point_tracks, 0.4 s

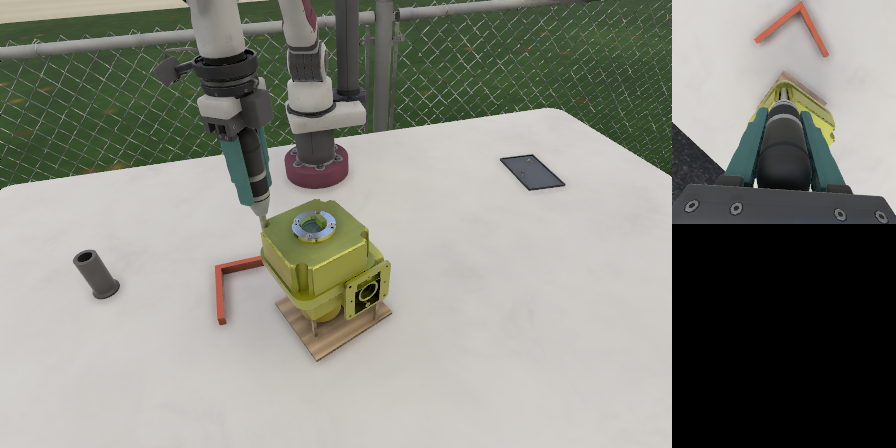R -111 -51 518, 6 76 64, 41 -61 68, 35. Camera 561, -4 -76 -65
0: (234.2, 101.5, 0.441)
1: (242.8, 197.3, 0.499)
2: (265.0, 175.6, 0.537)

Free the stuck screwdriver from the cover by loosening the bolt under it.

0: (234.6, 100.7, 0.440)
1: (252.1, 189.7, 0.510)
2: (260.2, 181.6, 0.524)
